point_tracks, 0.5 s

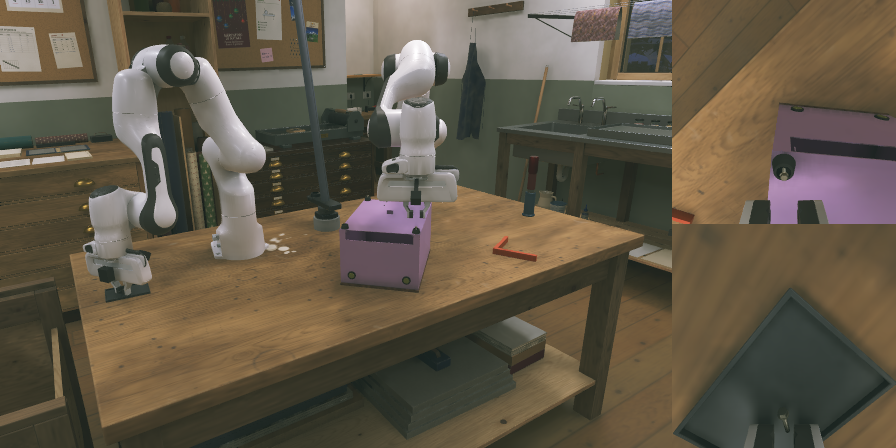R -588 180 1328, 3 95 32, 91 10 -39, 12. L 208 -28 1245, 4 95 31, -98 -2 18, 17. Camera 592, -3 -95 -32
0: (114.2, 247.9, 1.290)
1: (117.4, 287.6, 1.334)
2: (126.1, 289.4, 1.321)
10: (416.2, 166.4, 1.207)
11: (408.2, 212.0, 1.248)
12: (422.7, 212.3, 1.241)

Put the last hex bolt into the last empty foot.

0: (114.2, 249.0, 1.290)
1: (117.4, 288.7, 1.334)
2: (126.1, 290.5, 1.322)
10: (416.1, 166.4, 1.207)
11: (408.1, 212.0, 1.248)
12: (422.6, 212.3, 1.241)
